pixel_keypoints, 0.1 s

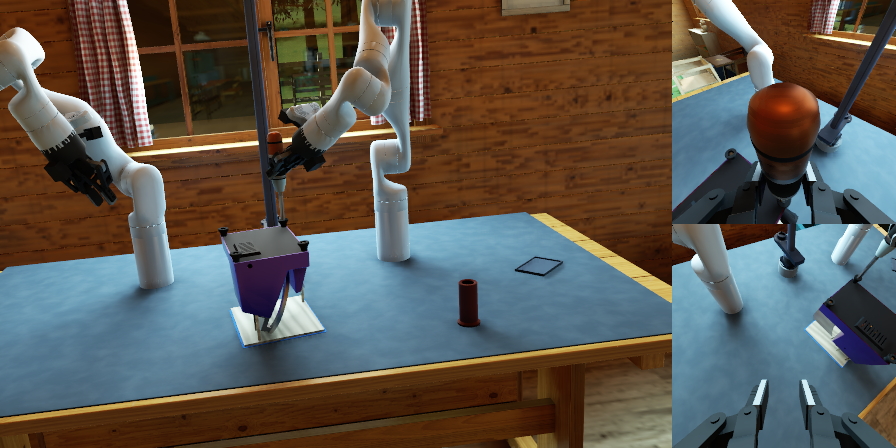R -489 -61 1352, 38 72 59, 88 -7 -48, 33. L -129 -126 1499, -60 44 67, 63 -25 73, 35. Camera 599, -8 -96 -27

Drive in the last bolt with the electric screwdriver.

L473379501447418493440421509
